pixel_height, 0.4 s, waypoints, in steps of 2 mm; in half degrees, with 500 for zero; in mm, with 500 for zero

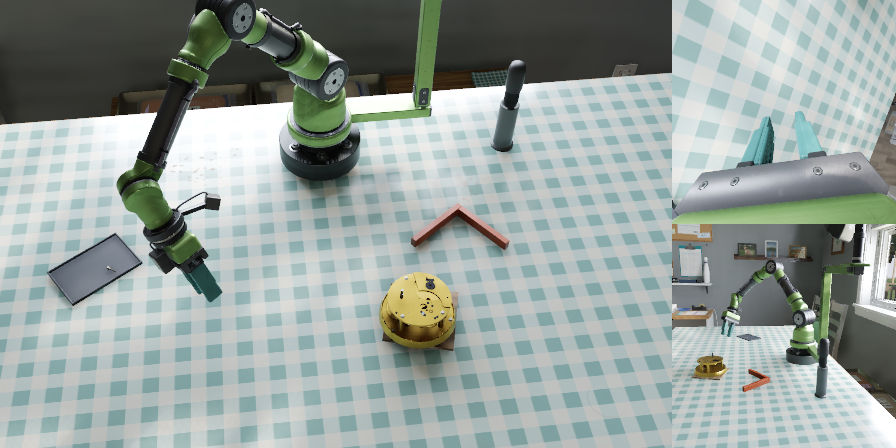R -226 1130 818, 40 89 -23, 57 -43 -70, 32. Camera 1974, 0 76 65, 100 0 0

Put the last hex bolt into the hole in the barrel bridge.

R161277416516543478500
